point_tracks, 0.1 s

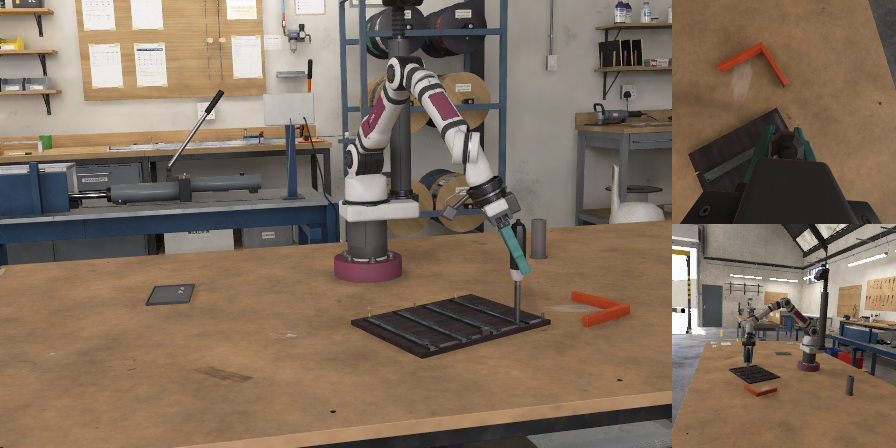R 347 77 1327, 45 88 14, -4 18 -98, 27. Camera 447, -3 -98 -18
0: (493.8, 207.3, 1.310)
1: (518.2, 261.1, 1.350)
2: (523.6, 267.1, 1.304)

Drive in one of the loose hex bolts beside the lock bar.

0: (493.8, 209.4, 1.311)
1: (519.7, 264.8, 1.338)
2: (522.0, 267.4, 1.318)
